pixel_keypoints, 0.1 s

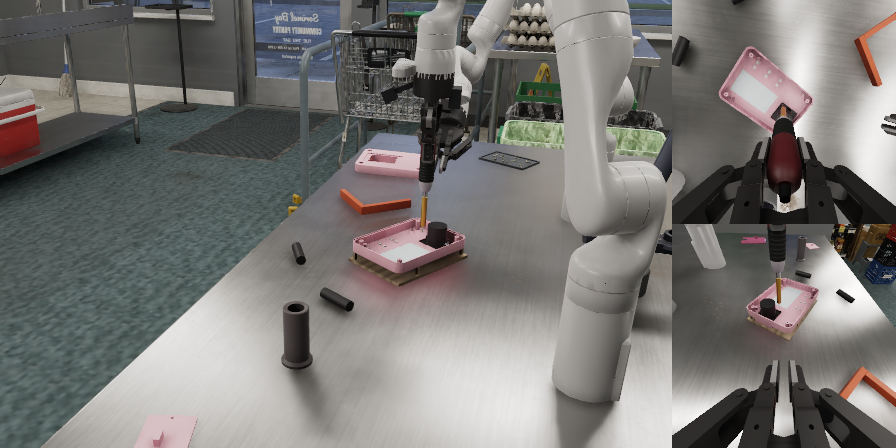R 235 -141 1488, -27 83 -48, -95 -15 29, 10. L 179 -148 1261, -1 91 41, 20 -40 90, 29. Camera 579, 0 -92 -39

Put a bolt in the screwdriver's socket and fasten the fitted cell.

R611347500 L596302504591391493590396514
